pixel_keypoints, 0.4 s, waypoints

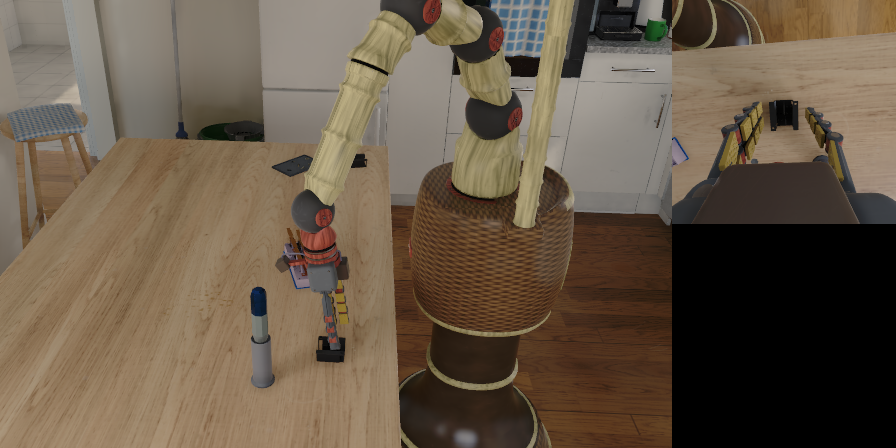R 0 215 1384, 15 86 48, -8 49 -87, 70. Base. Camera 944, 1 -87 -49

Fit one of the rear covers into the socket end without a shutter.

R455597517489639507485680507 B500500500
